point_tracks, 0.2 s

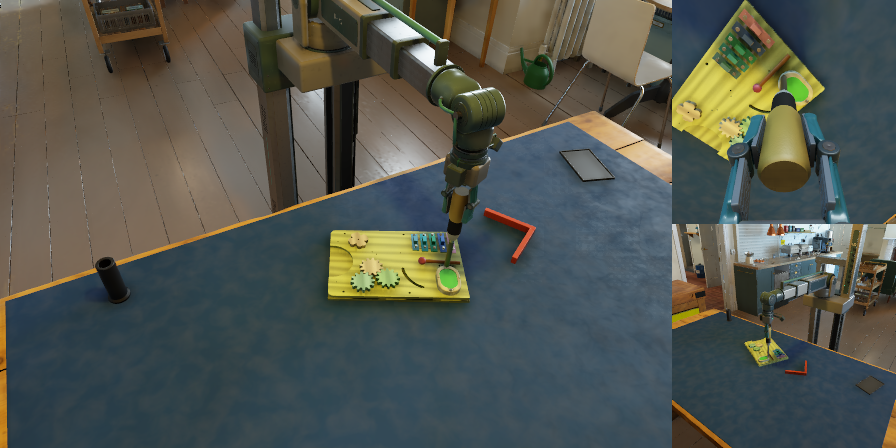R 249 -29 1027, 1 74 67, 73 46 -52, 34. Base. Camera 872, 0 -74 -67
0: (466.4, 160.6, 0.946)
1: (445.6, 203.2, 1.041)
2: (468.1, 214.9, 1.013)
base: (0.000, 0.000, 0.000)

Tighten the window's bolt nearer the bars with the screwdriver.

0: (466.2, 162.3, 0.949)
1: (447.3, 205.7, 1.041)
2: (465.7, 215.3, 1.018)
